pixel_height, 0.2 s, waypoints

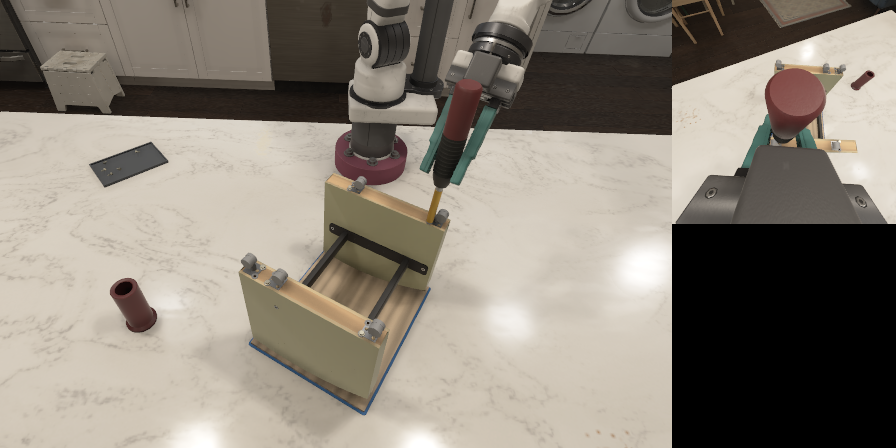R 146 319 407, -36 75 -55, -84 -1 54, 30. Camera 610, 3 72 69, 100 -4 0

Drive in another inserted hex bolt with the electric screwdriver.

R441169289500500500470
